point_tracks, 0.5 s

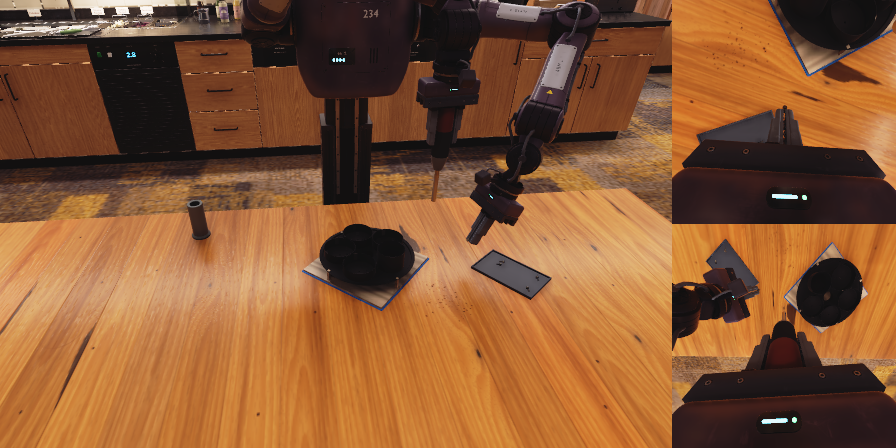R 220 -180 911, 1 83 56, -98 12 -16, 37. L 317 32 1008, -38 82 42, -34 -55 77, 2. Base. Camera 1420, -1 -83 -55
0: (448.6, 77.8, 0.844)
1: (453.8, 135.3, 0.915)
2: (427.7, 137.6, 0.906)
10: (501.0, 192.4, 0.958)
11: (470.2, 234.3, 1.016)
12: (475.6, 239.7, 1.000)
base: (0.000, 0.000, 0.000)

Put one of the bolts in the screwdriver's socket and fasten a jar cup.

0: (448.5, 77.3, 0.843)
1: (451.5, 135.0, 0.913)
2: (429.9, 137.0, 0.906)
10: (492.1, 193.9, 0.999)
11: (447.5, 224.2, 1.024)
12: (451.8, 229.0, 1.009)
